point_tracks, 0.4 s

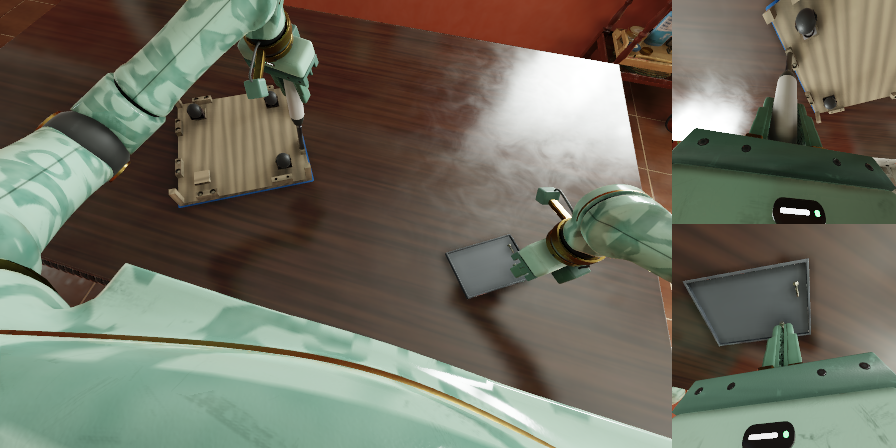R 349 86 548, 0 43 90, 93 -32 16, 3. L -77 -251 551, 14 16 98, -89 -40 19, 30. Base. Camera 1321, 0 -44 -90
0: (565.9, 245.8, 0.439)
1: (515.0, 270.8, 0.546)
2: (525.0, 266.7, 0.549)
10: (272.2, 42.2, 0.433)
11: (283.1, 86.6, 0.555)
12: (305.8, 94.9, 0.546)
base: (0.000, 0.000, 0.000)

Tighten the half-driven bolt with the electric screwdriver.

0: (565.6, 245.6, 0.440)
1: (514.3, 270.9, 0.546)
2: (525.5, 266.2, 0.550)
10: (272.6, 44.6, 0.437)
11: (290.3, 90.9, 0.556)
12: (299.3, 94.2, 0.552)
